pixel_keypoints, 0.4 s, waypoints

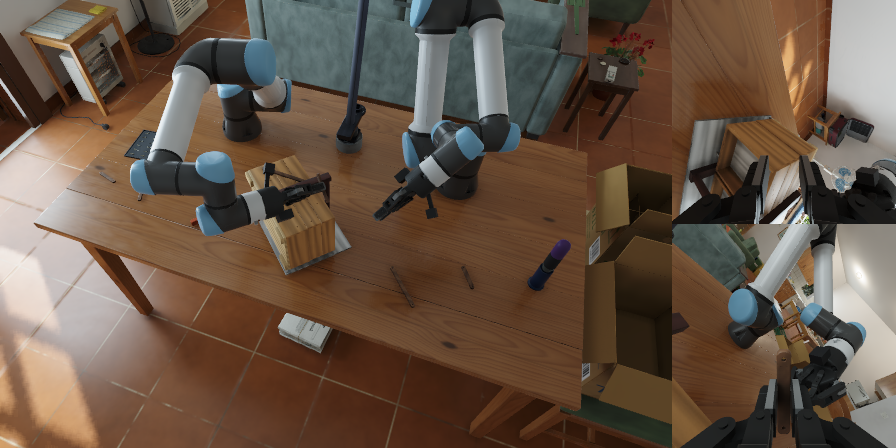R -54 -90 1140, 87 -29 39, 36 -17 -92, 10. L 126 -30 1172, -72 61 33, -40 2 -92, 26. Camera 1169, 0 -60 -80

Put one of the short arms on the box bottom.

R432435489466446515471443527 L583490505554534545566529532
